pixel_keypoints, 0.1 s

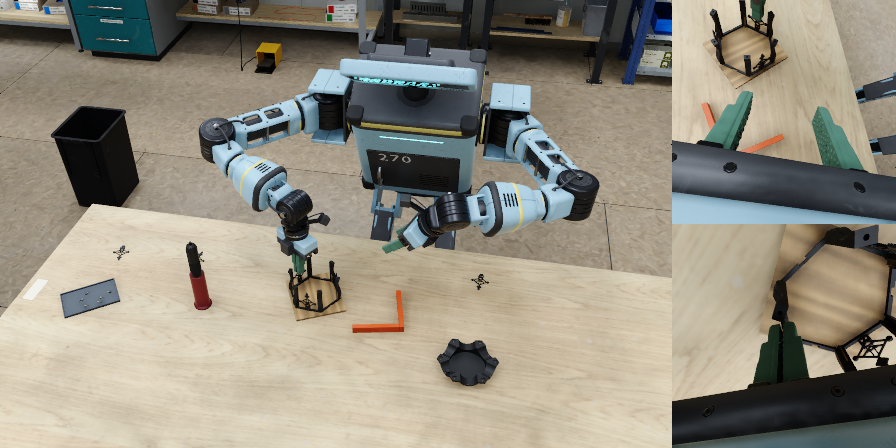R -100 119 1865, 2 78 63, 69 44 -57, 2. L 146 40 1703, -56 32 76, 54 -55 63, 60. Base. Camera 2098, -3 -77 -64

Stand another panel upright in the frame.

R460514500461563499464567501 L589500500
